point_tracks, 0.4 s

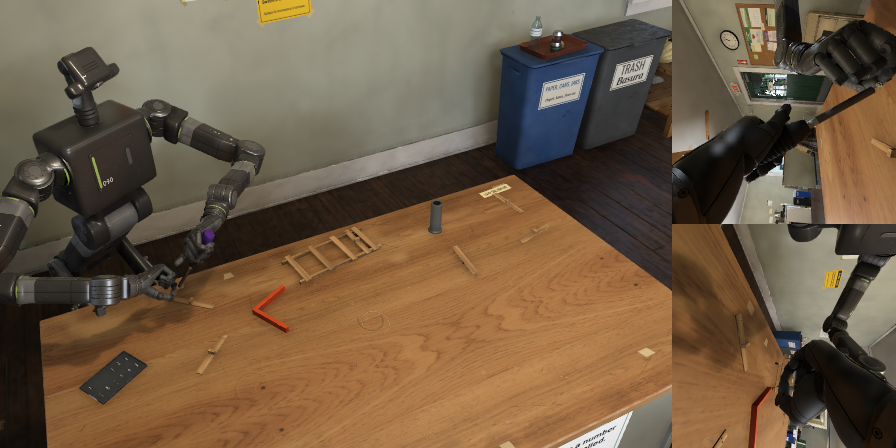R -442 192 1665, 78 43 45, -7 -65 75, 0, tips 18 40 106, 19 52 108, 7 45 62, -10 43 56, -22 42 51. L -338 112 1549, 34 89 -29, 75 -8 65, 0, tips 63 -97 79, 21 -37 85, 5 -30 72, -10 -28 66, -29 -45 75. Base. Camera 2001, -5 -80 -59
0: (137.1, 274.5, 1.611)
1: (176.5, 294.2, 1.658)
2: (177.5, 288.9, 1.673)
3: (0.018, 0.040, 0.106)
4: (0.019, 0.052, 0.108)
5: (0.007, 0.045, 0.062)
6: (-0.010, 0.043, 0.056)
7: (-0.022, 0.042, 0.051)
10: (192.6, 225.0, 1.584)
11: (208.7, 265.7, 1.556)
12: (201.8, 266.7, 1.543)
13: (0.063, -0.097, 0.079)
14: (0.021, -0.037, 0.085)
15: (0.005, -0.030, 0.072)
16: (-0.010, -0.028, 0.066)
17: (-0.029, -0.045, 0.075)
base: (0.000, 0.000, 0.000)

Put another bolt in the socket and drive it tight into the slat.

0: (137.1, 274.5, 1.611)
1: (176.5, 294.1, 1.658)
2: (177.5, 288.8, 1.673)
3: (0.020, 0.055, 0.097)
4: (0.023, 0.036, 0.095)
6: (-0.010, 0.042, 0.056)
7: (-0.021, 0.041, 0.051)
10: (189.7, 227.8, 1.586)
11: (205.7, 268.6, 1.558)
12: (198.8, 269.6, 1.545)
13: (0.064, -0.096, 0.080)
14: (0.021, -0.037, 0.081)
15: (0.005, -0.032, 0.069)
16: (-0.011, -0.030, 0.063)
17: (-0.029, -0.045, 0.074)
